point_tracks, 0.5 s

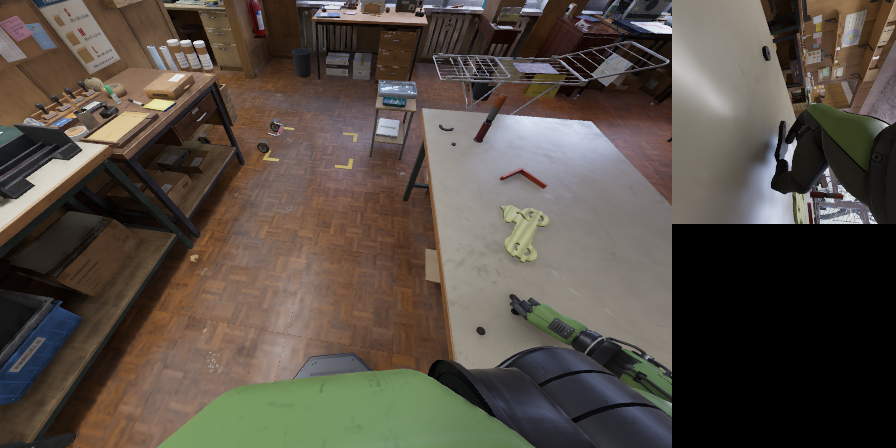R 570 249 676, 24 -13 96, -87 -47 15, 17, tips 17 26 106, 17 69 108, 6 45 63, -10 43 56. Base. Head -5 54. Camera 1470, 0 -59 -81
0: (551.2, 328.7, 0.561)
1: (529.7, 308.7, 0.674)
2: (517.6, 302.3, 0.679)
3: (0.017, 0.026, 0.106)
4: (0.017, 0.069, 0.108)
5: (0.006, 0.045, 0.063)
6: (-0.010, 0.043, 0.056)
base: (0.000, 0.000, 0.000)
head: (-0.086, 0.941)

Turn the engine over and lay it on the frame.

0: (560.1, 323.2, 0.550)
1: (526.7, 308.7, 0.669)
2: (521.1, 303.3, 0.671)
3: (0.017, 0.031, 0.104)
4: (0.018, 0.063, 0.105)
6: (-0.010, 0.042, 0.056)
